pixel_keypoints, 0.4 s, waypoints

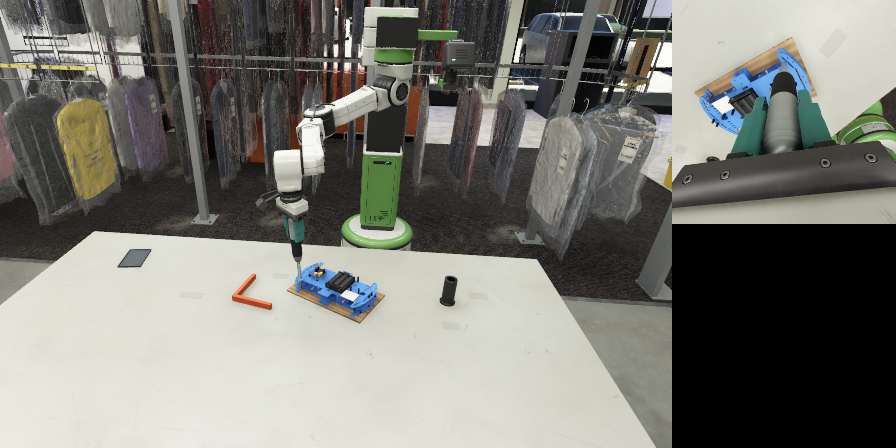R -120 31 1220, 4 84 54, -64 -39 66, 31. Base. Camera 810, 2 -89 -46

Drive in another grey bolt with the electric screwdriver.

R455463502461518511457514494 B500500500
